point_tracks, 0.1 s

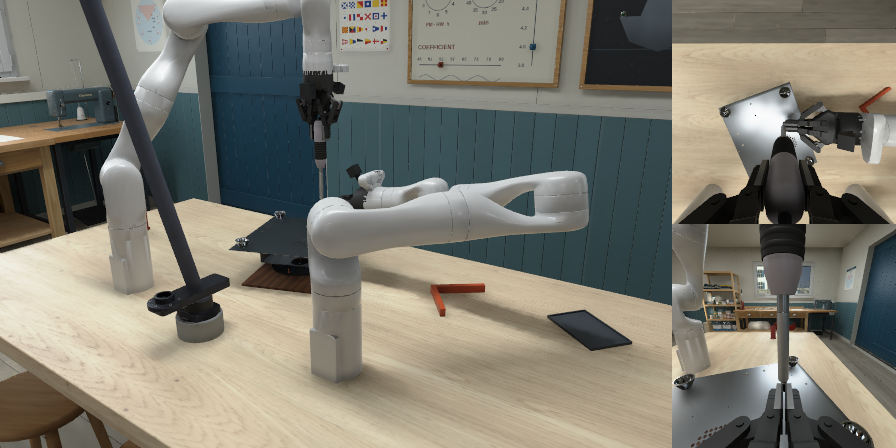R -18 -55 1474, -78 -1 63, 61 -27 75, 2. L -41 -238 1426, 2 95 31, 79 17 -58, 31. Camera 599, -2 -95 -31
0: (365.1, 201.4, 1.399)
1: (325.5, 203.1, 1.466)
2: (330.6, 201.1, 1.483)
10: (317.3, 80.6, 1.389)
11: (326.6, 130.0, 1.412)
12: (311.1, 128.4, 1.441)

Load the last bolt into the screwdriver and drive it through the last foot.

10: (317.2, 81.0, 1.389)
11: (325.1, 130.2, 1.415)
12: (312.5, 129.0, 1.439)
